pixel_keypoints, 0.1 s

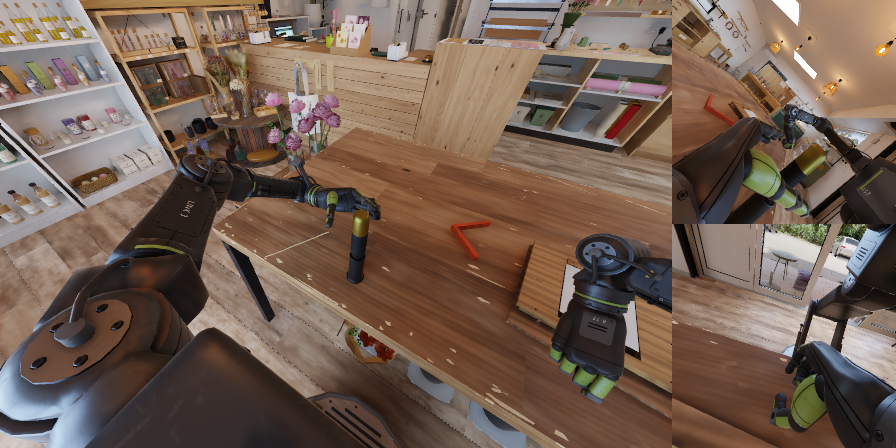R 444 269 402, 28 81 52, -64 56 -52, 19, tips 17 23 107, 17 70 108, 6 44 74, -10 40 66, -21 39 59. L 40 -19 535, 24 64 -73, -95 30 -5, 96, tips 15 12 123, 21 -101 126, 4 -106 125, -12 -107 122, -28 -105 102. Base. Head 31 45. Camera 544, 0 -71 -71

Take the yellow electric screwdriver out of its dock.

R771671500748712497747738504t500500500i500500500m500500500r500500500l500500500 L504454499493505494540484499t501500501i500496498m500501500r500500500l500500501 B500500500 E499500
